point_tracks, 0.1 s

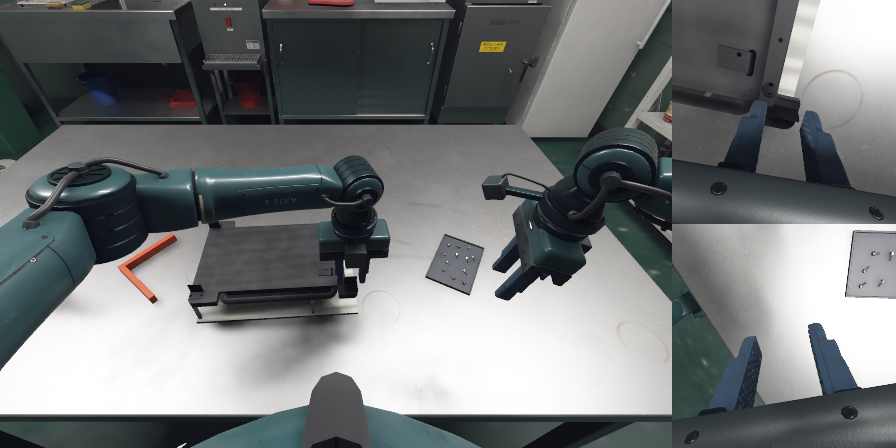R 249 80 478, -16 67 72, 26 -68 69, 40. L 27 95 589, 0 72 69, 100 -5 5, 30. Base. Head 0 44. Camera 1333, 0 -72 -69
0: (556.3, 222.5, 0.391)
1: (505.2, 294.0, 0.457)
2: (501.1, 261.8, 0.498)
10: (352.6, 228.3, 0.506)
11: (363.4, 274.2, 0.590)
12: (336.4, 275.7, 0.588)
base: (0.000, 0.000, 0.000)
head: (0.001, 0.767)

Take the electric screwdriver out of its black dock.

0: (556.2, 222.4, 0.391)
1: (505.1, 293.9, 0.457)
2: (501.0, 261.7, 0.499)
10: (352.7, 226.9, 0.504)
11: (365.7, 273.1, 0.589)
12: (334.2, 274.8, 0.586)
